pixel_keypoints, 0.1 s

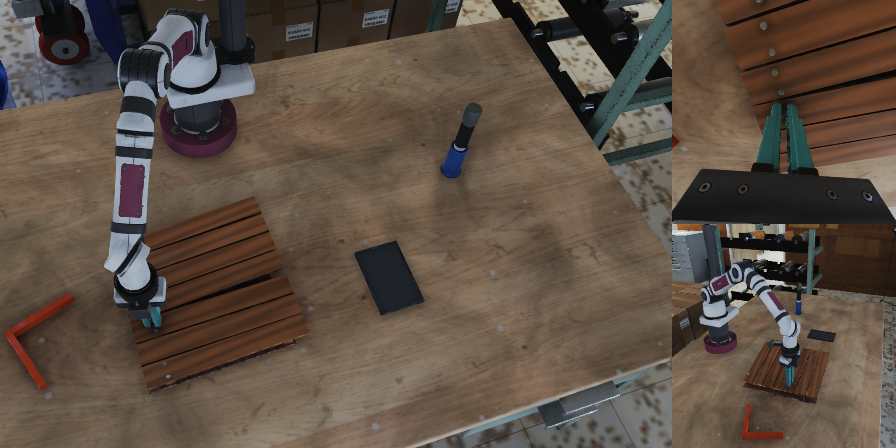R -339 177 1225, -8 52 85, 99 -3 11, 6. Camera 1210, 8 -52 -85

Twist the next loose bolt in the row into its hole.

R306599500311642500322639501
